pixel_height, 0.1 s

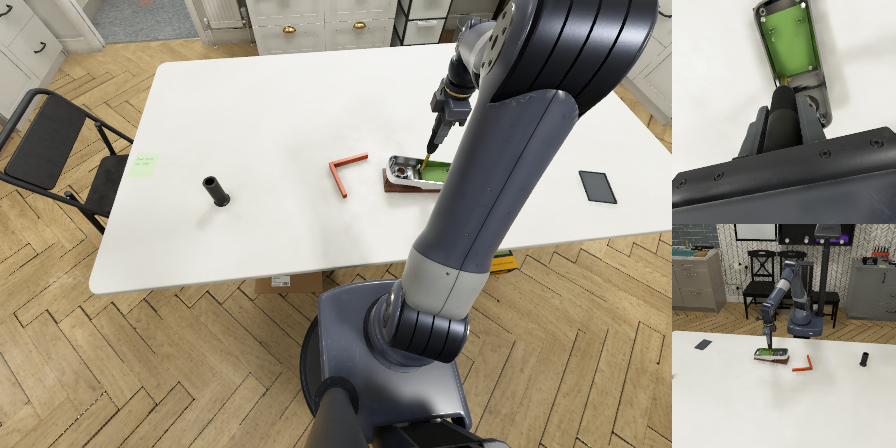R 268 507 536, -1 100 0, -1 0 -100, 30. Base. Camera 676, 0 88 47, 100 0 0

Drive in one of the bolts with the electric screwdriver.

R437133167499500500470
